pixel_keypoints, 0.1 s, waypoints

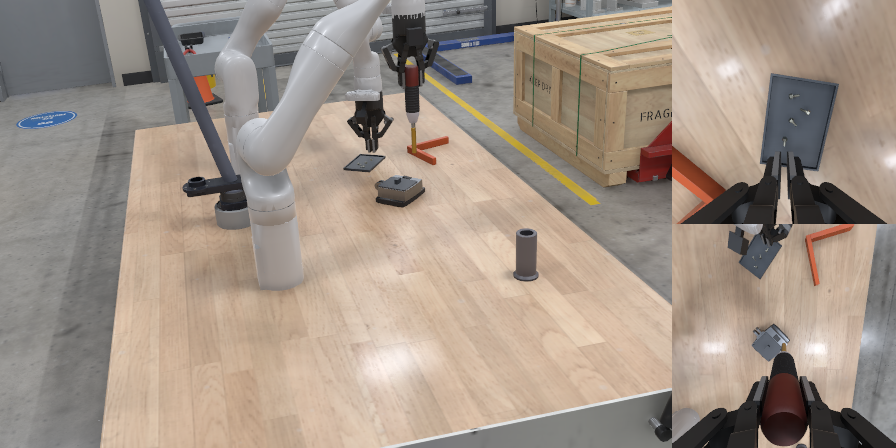R 174 -342 1831, 8 91 41, 98 -16 15, 33. L 98 -222 2165, 8 91 41, -96 -4 29, 6. Camera 753, -9 -91 -41

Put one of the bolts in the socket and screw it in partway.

R571201499565281500583277499 L533317502530379503541380501
